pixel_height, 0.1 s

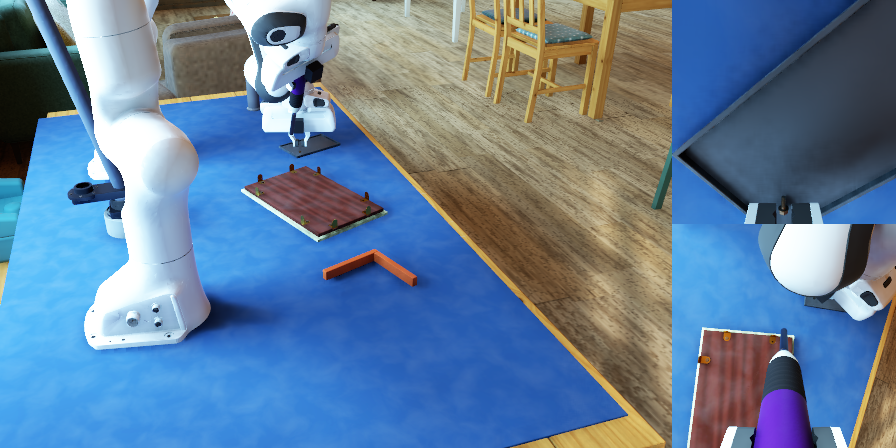R -93 473 1524, -16 86 49, 74 -23 64, 31. L -114 728 1780, 0 100 -1, 100 0 -4, 9. Camera 758, -1 49 87, 100 2 0

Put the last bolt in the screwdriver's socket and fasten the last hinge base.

R298079286500500500469 L299141030500500500501
